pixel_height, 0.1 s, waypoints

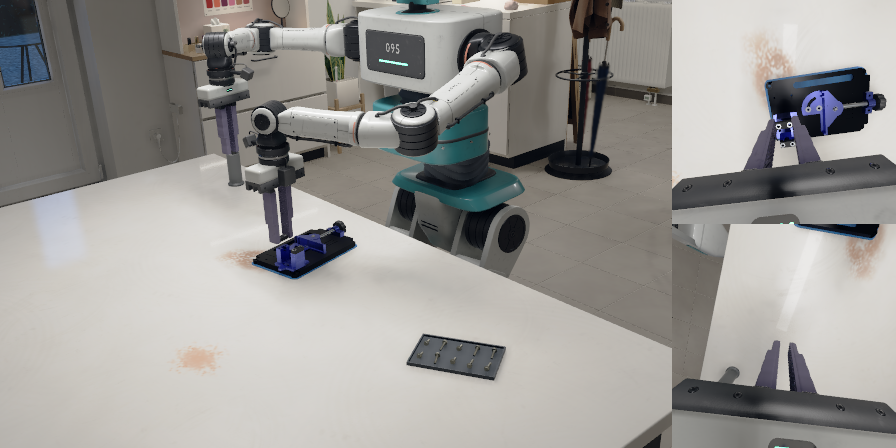R -303 525 1805, 0 100 0, -66 0 -75, 15. L -158 624 1458, -1 100 1, 66 0 75, 27. Base. Camera 703, -2 38 92, 100 6 0

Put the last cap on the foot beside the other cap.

R229147178500500499501 L280235075500500500473 B500500500
